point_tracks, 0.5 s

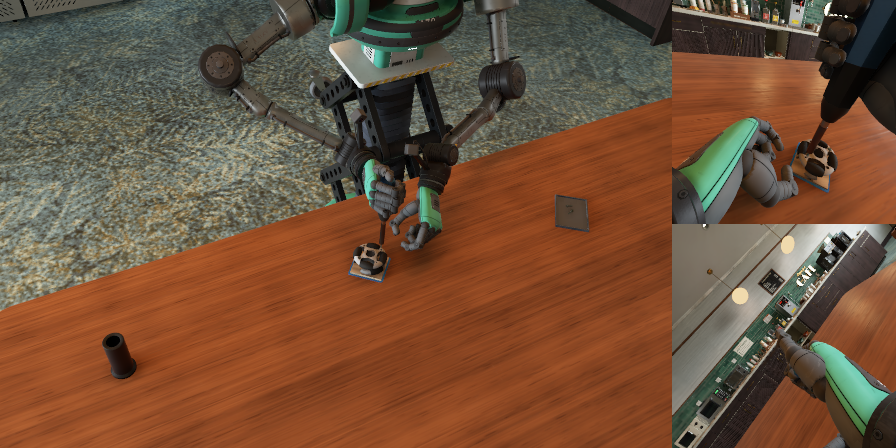R 159 -64 1236, 89 28 -35, -45 55 -70, 0, tips 65 95 80, 22 46 78, 5 44 76, -11 41 74, -29 52 77. L 137 40 1387, -67 68 30, -38 -66 65, 13, tips 18 -27 106, 18 -67 108, 6 -44 74, -10 -40 66, -21 -39 60. Base. Camera 1810, 2 -71 -70
0: (360.2, 175.4, 1.278)
1: (417.0, 188.1, 1.243)
2: (413.3, 193.3, 1.229)
3: (0.065, 0.095, 0.080)
4: (0.022, 0.046, 0.078)
5: (0.005, 0.044, 0.076)
6: (-0.011, 0.041, 0.074)
7: (-0.029, 0.052, 0.077)
10: (434.9, 203.5, 1.351)
11: (393.1, 236.0, 1.398)
12: (399.8, 246.0, 1.376)
13: (0.018, -0.027, 0.106)
14: (0.018, -0.067, 0.108)
15: (0.006, -0.044, 0.074)
16: (-0.010, -0.040, 0.066)
17: (-0.021, -0.039, 0.060)
base: (0.000, 0.000, 0.000)

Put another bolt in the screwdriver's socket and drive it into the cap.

0: (360.3, 178.7, 1.281)
1: (416.9, 191.7, 1.247)
2: (413.3, 196.9, 1.232)
3: (0.064, 0.096, 0.080)
4: (0.022, 0.046, 0.075)
5: (0.005, 0.045, 0.073)
6: (-0.011, 0.042, 0.071)
7: (-0.029, 0.051, 0.077)
10: (434.9, 203.4, 1.351)
11: (393.1, 235.9, 1.398)
12: (399.8, 245.9, 1.376)
14: (0.018, -0.066, 0.108)
